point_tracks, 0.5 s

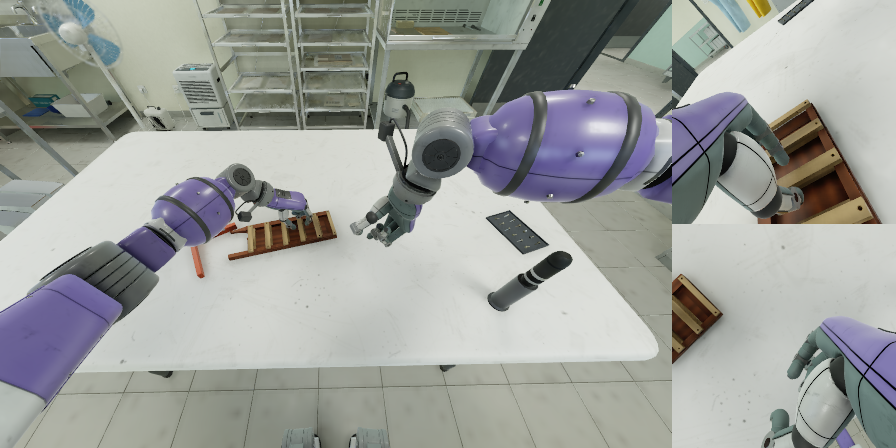R 49 27 443, -71 62 34, 56 20 80, 22, tips 17 21 106, 17 72 107, 7 44 74, -10 40 66. L -108 0 670, 11 60 79, -95 30 -10, 15, tips 15 -26 124, 15 -68 125, 6 -44 74, -10 -40 66. Base. Head 0 50. Camera 1307, 0 -64 -77
0: (409.8, 196.8, 0.402)
1: (354.8, 235.2, 0.426)
2: (364.9, 238.4, 0.460)
3: (0.017, 0.021, 0.106)
4: (0.017, 0.072, 0.107)
5: (0.007, 0.044, 0.074)
6: (-0.010, 0.040, 0.066)
10: (288.0, 195.0, 0.575)
11: (293.3, 224.9, 0.668)
12: (304.5, 221.4, 0.672)
13: (0.015, -0.026, 0.124)
14: (0.015, -0.068, 0.125)
15: (0.006, -0.044, 0.074)
16: (-0.010, -0.040, 0.066)
base: (0.000, 0.000, 0.000)
head: (0.000, 0.873)

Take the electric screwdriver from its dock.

0: (409.8, 196.8, 0.402)
1: (354.7, 235.2, 0.426)
2: (364.9, 238.5, 0.460)
4: (0.016, 0.073, 0.108)
6: (-0.010, 0.041, 0.065)
10: (285.5, 184.6, 0.549)
11: (291.4, 217.2, 0.642)
12: (303.1, 213.6, 0.645)
15: (0.006, -0.044, 0.073)
16: (-0.010, -0.041, 0.066)
